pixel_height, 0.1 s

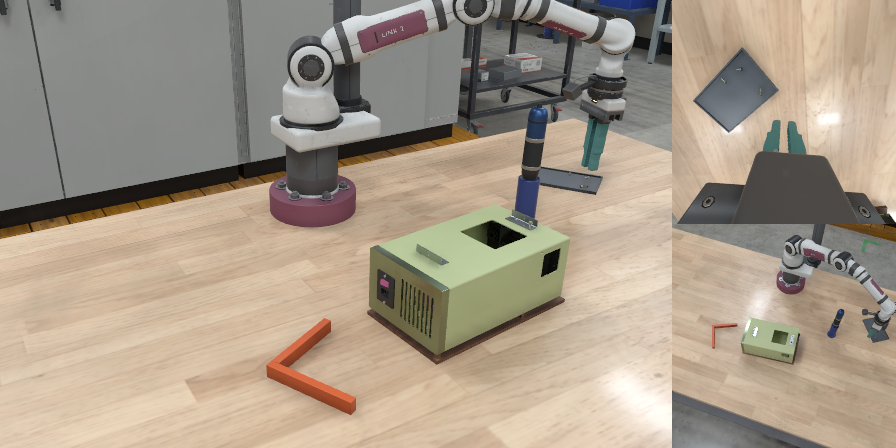R 503 500 1297, -3 100 2, 30 3 -95, 10. Camera 583, 0 44 90, 100 0 0

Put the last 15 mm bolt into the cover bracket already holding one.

R588162066499508498500
